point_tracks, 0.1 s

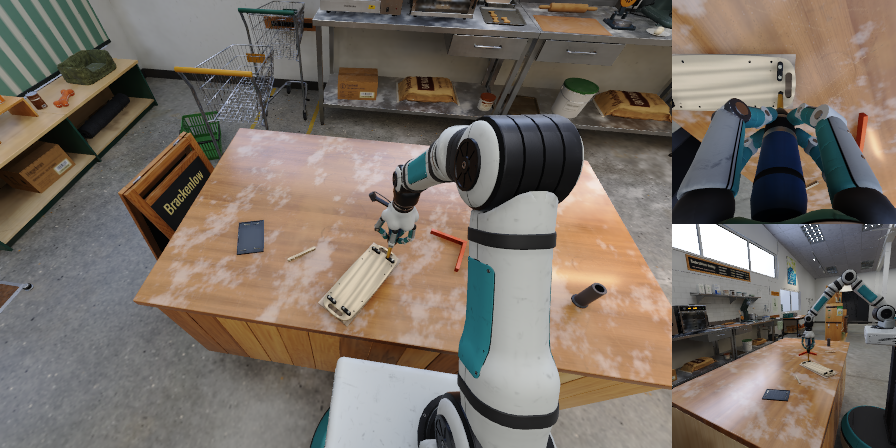R 186 38 929, 1 60 80, 100 5 -5, 26, tips 0 -27 146, 20 -7 146, 10 14 145, -13 14 146, -24 -9 146. Base. Camera 900, 0 -62 -78
0: (400.1, 211.1, 0.833)
1: (386.4, 234.7, 0.931)
2: (401.1, 235.4, 0.928)
3: (0.000, -0.027, 0.146)
4: (0.020, -0.007, 0.146)
5: (0.010, 0.014, 0.145)
6: (-0.013, 0.014, 0.146)
7: (-0.024, -0.009, 0.146)
base: (0.000, 0.000, 0.000)

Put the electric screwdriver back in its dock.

0: (400.0, 212.2, 0.835)
1: (388.8, 235.7, 0.932)
2: (398.7, 236.2, 0.930)
3: (0.001, 0.004, 0.126)
4: (-0.019, 0.005, 0.114)
5: (-0.013, -0.014, 0.117)
6: (0.009, -0.019, 0.114)
7: (0.019, 0.002, 0.111)
